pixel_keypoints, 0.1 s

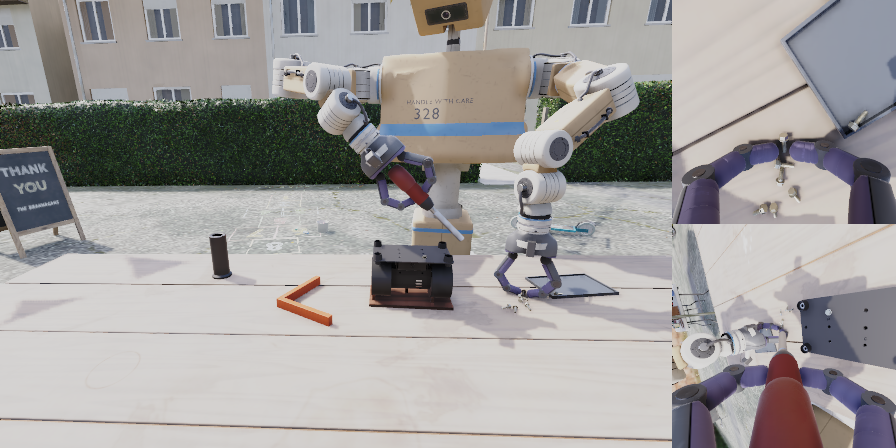R 170 -50 706, 70 71 6, -66 61 43, 23, tips 0 -20 130, 0 19 130. L 397 153 751, 2 96 29, 88 12 -46, 9, tips 0 13 130, 0 -12 130. Base. Camera 366, -2 -96 -28

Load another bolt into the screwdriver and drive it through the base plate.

R543395500589454505579467496t500513493i500478487 L693531503694612501675607504t500500500i500501500
